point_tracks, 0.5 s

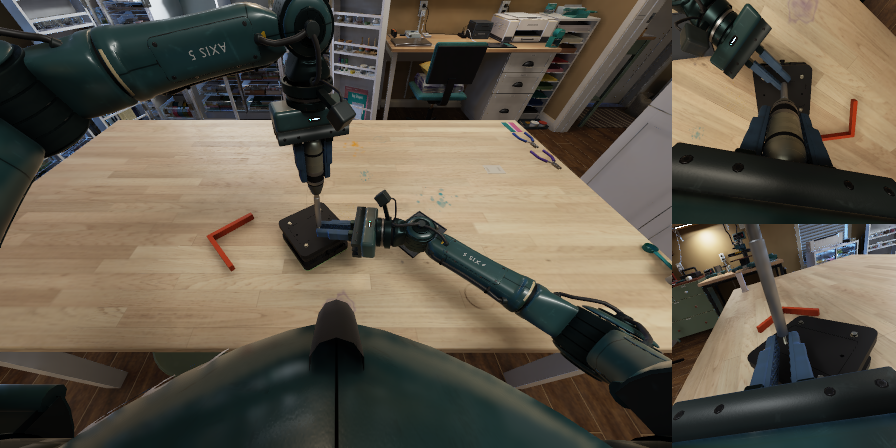R -29 11 542, -98 -5 21, 18 -73 66, 13. L -39 -95 431, 0 67 74, -94 25 -23, 33. Base. Head 0 48. Camera 1270, 0 -67 -74
0: (375.3, 231.0, 0.517)
1: (320.6, 233.5, 0.531)
2: (323.8, 222.8, 0.553)
10: (307.9, 101.7, 0.341)
11: (299.4, 173.9, 0.425)
12: (327.2, 168.0, 0.437)
base: (0.000, 0.000, 0.000)
head: (0.002, 0.839)

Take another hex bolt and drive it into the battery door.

0: (375.4, 230.8, 0.517)
1: (320.7, 233.3, 0.531)
2: (323.8, 222.4, 0.553)
10: (308.0, 102.4, 0.341)
11: (308.6, 172.8, 0.428)
12: (319.2, 170.5, 0.432)
head: (0.003, 0.839)
